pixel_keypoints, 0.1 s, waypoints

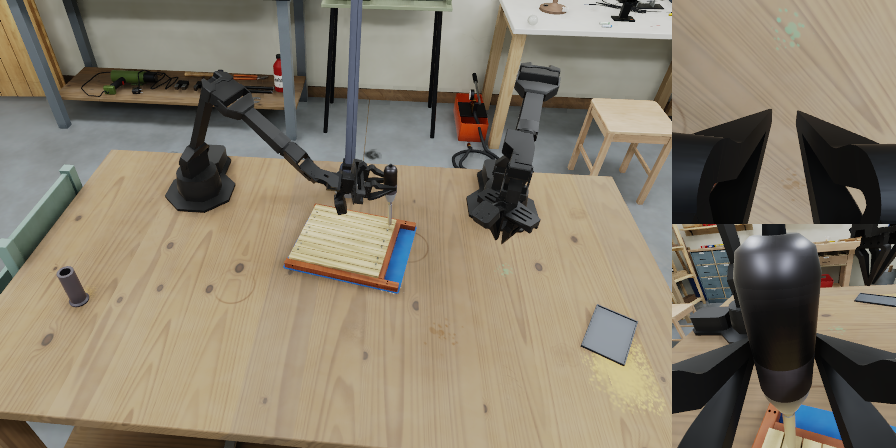R 146 -104 1360, 98 12 13, 2 68 -74, 36. L 399 36 1244, 0 76 65, 62 51 -60, 17. Camera 1005, 0 -75 -66

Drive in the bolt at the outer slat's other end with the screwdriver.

R514429498556432499558448503 L672462500667525502657515499
